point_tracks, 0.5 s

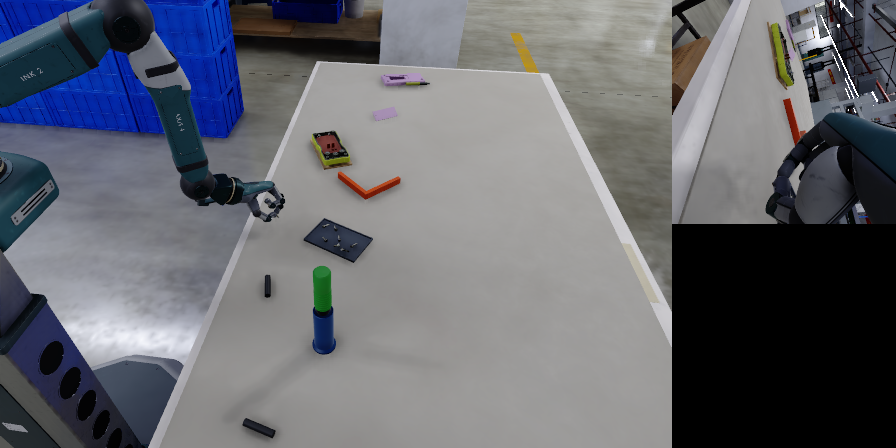R -147 -21 1171, 52 72 46, 56 -69 46, 0, tips 17 38 106, 19 52 107, 7 44 65. Base. Camera 1551, 0 -75 -66
0: (249.6, 179.3, 1.116)
1: (275.5, 217.6, 1.166)
2: (280.3, 212.2, 1.175)
3: (0.017, 0.038, 0.106)
4: (0.019, 0.052, 0.107)
5: (0.007, 0.044, 0.065)
base: (0.000, 0.000, 0.000)

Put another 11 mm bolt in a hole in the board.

0: (259.8, 175.3, 1.098)
1: (274.1, 215.9, 1.164)
2: (280.4, 211.7, 1.171)
3: (0.018, 0.040, 0.104)
4: (0.020, 0.049, 0.106)
5: (0.007, 0.045, 0.065)
